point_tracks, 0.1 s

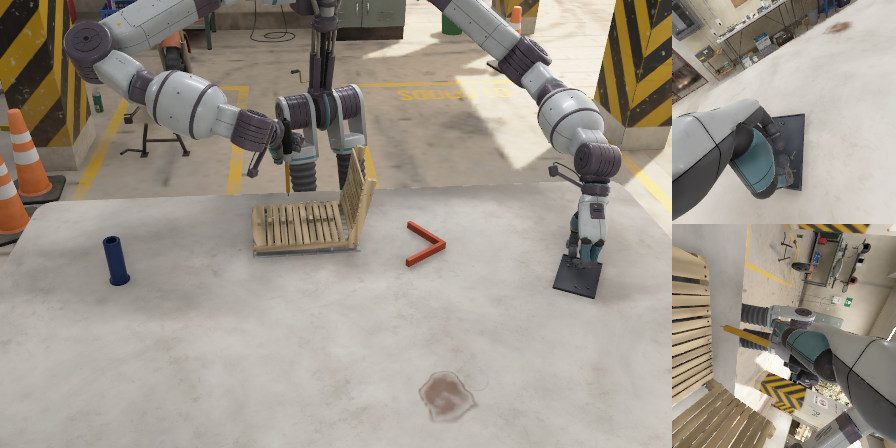R -67 -200 1729, 84 19 51, -42 -37 83, 0, tips 86 117 98, 31 58 100, 7 49 87. L 584 92 1597, -11 80 59, -3 -60 80, 2, tips 24 -42 133, 27 -74 135, 9 -55 93. Base. Camera 966, 0 -84 -54
0: (269.4, 136.2, 1.667)
1: (311.1, 148.7, 1.720)
2: (308.2, 146.6, 1.737)
3: (0.086, 0.117, 0.098)
4: (0.031, 0.058, 0.100)
5: (0.007, 0.049, 0.087)
10: (590.0, 221.5, 1.526)
11: (571.9, 257.7, 1.606)
12: (574.8, 263.5, 1.588)
13: (0.024, -0.042, 0.133)
14: (0.027, -0.074, 0.135)
15: (0.009, -0.055, 0.093)
base: (0.000, 0.000, 0.000)

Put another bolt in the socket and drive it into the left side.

0: (270.0, 138.1, 1.670)
1: (311.5, 150.8, 1.724)
2: (308.6, 148.7, 1.740)
3: (0.083, 0.118, 0.098)
4: (0.031, 0.058, 0.096)
5: (0.007, 0.051, 0.081)
10: (590.0, 221.4, 1.526)
11: (571.9, 257.7, 1.606)
12: (574.8, 263.4, 1.588)
15: (0.009, -0.055, 0.092)
